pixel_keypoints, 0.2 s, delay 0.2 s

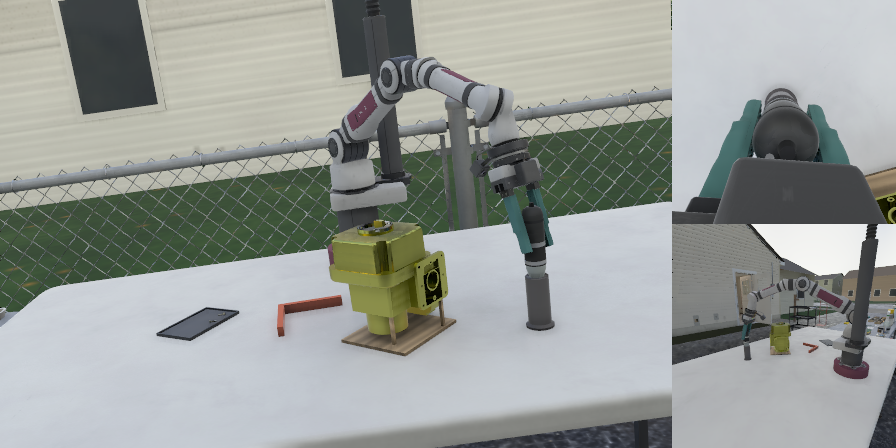R 335 32 1190, 28 96 -5, -88 23 -42, 35. Camera 1258, -14 -96 -23

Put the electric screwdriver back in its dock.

R678427500715520504681536496
